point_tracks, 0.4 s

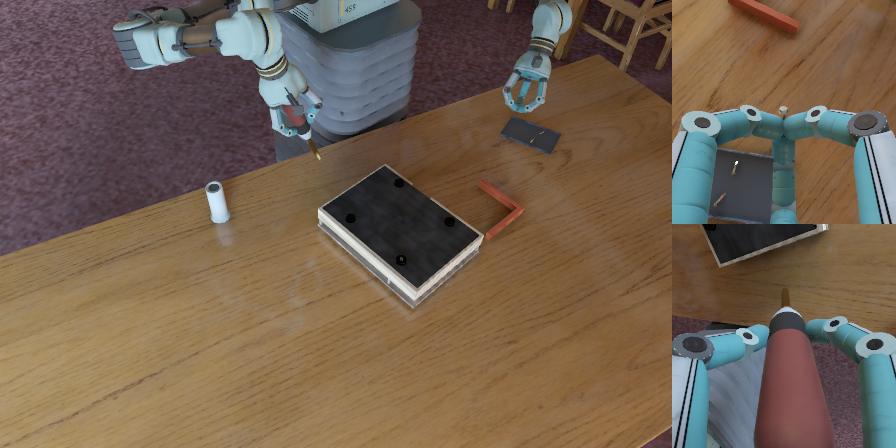R -77 -221 1123, 26 46 85, -96 6 26, 25, tips 0 -20 144, 23 13 146, -12 7 142. L 469 -293 1382, -30 93 21, -92 -23 -31, 0, tips 0 7 133, 7 -4 133, -7 -4 132. Base. Camera 1002, 1 -64 -77
0: (278.8, 79.0, 1.021)
1: (308.8, 117.0, 1.117)
2: (288.7, 119.4, 1.129)
3: (0.000, -0.020, 0.144)
4: (0.023, 0.013, 0.146)
5: (-0.012, 0.007, 0.142)
10: (533.3, 64.3, 1.356)
11: (512.5, 109.0, 1.379)
12: (518.8, 111.3, 1.385)
13: (0.000, 0.007, 0.133)
14: (0.007, -0.004, 0.133)
15: (-0.007, -0.004, 0.132)
base: (0.000, 0.000, 0.000)

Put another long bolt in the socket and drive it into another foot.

0: (333.0, 79.6, 1.024)
1: (362.3, 108.1, 1.123)
2: (349.3, 113.6, 1.132)
3: (0.000, 0.001, 0.133)
4: (-0.010, -0.010, 0.122)
5: (0.010, -0.003, 0.127)
10: (524.3, 65.8, 1.358)
11: (504.0, 107.0, 1.349)
12: (510.2, 110.4, 1.355)
13: (0.000, 0.004, 0.130)
14: (0.002, -0.001, 0.130)
15: (-0.003, -0.002, 0.129)
